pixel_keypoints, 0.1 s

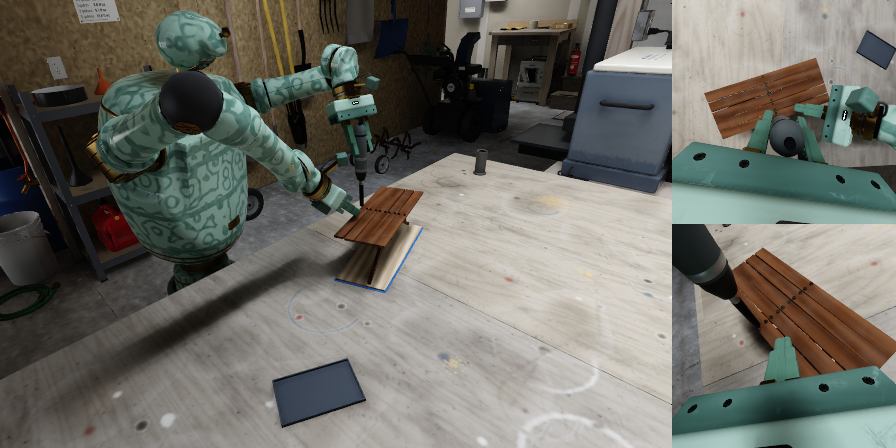R 46 -33 991, 65 39 65, 53 38 -76, 0. L 63 -184 968, 27 95 13, -85 30 -44, 31. Base. Camera 601, -6 -87 -48

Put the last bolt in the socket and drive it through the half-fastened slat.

R485447500514476503520482497 L511314498521388506528385491
